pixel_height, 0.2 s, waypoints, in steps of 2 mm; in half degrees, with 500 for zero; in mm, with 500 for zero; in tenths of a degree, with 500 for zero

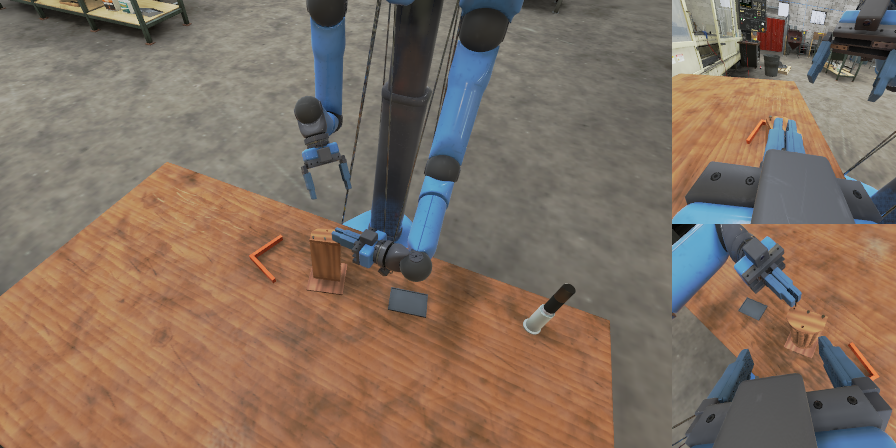R -20 674 705, 26 74 -62, -92 0 -38, 94. L 0 723 582, -83 14 54, 56 7 83, 6. Base. Camera 1724, -1 76 65, 100 1 0

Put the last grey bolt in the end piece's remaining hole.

R330189525 L339235497500500500494 B500499500
